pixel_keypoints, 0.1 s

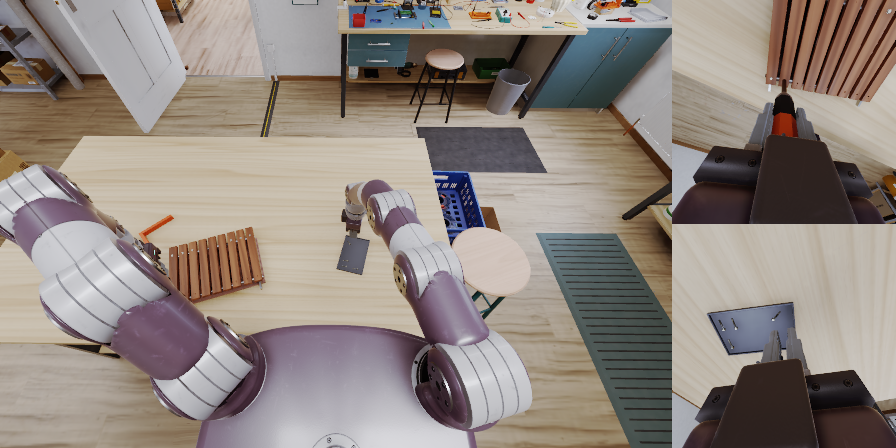R 65 31 1043, 0 56 83, 20 -82 54, 12. L -502 143 797, 1 56 83, 95 -26 16, 31. Base. Camera 1713, 0 -55 -83

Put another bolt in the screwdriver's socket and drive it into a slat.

R518483500 L296546503326574499318578506 B500500500
